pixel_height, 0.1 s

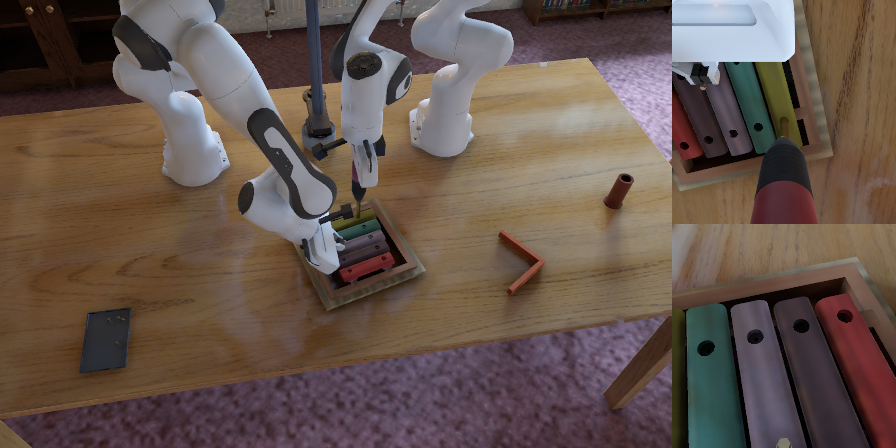R 8 1077 840, 70 71 12, 17 1 -99, 2. L 56 923 939, 1 100 1, -16 -1 99, 35. Camera 1137, 0 77 64, 100 0 0

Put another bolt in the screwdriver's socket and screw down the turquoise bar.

R337243057500500500498 L359168211499500501490
